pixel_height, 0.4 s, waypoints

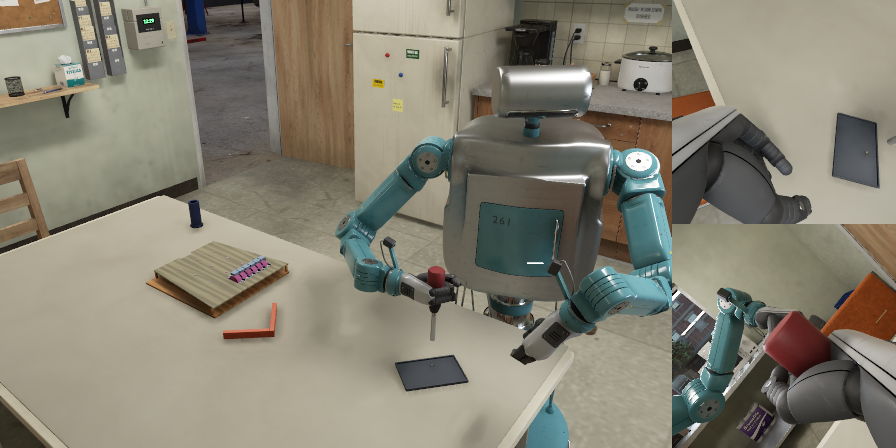R 264 685 1105, 99 -2 11, 12 5 -99, 0, tips 34 65 102, 20 39 65, 5 39 65. L 354 721 938, -10 68 73, 66 -50 56, 14, tips 15 -26 124, 15 -68 125, 7 -44 74. Base. Camera 899, -1 43 90, 100 3 0

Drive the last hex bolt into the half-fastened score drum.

R462303177499528501500t500501500i502509492m500508493 L521343178500500500499t500500500i500500500m500500500
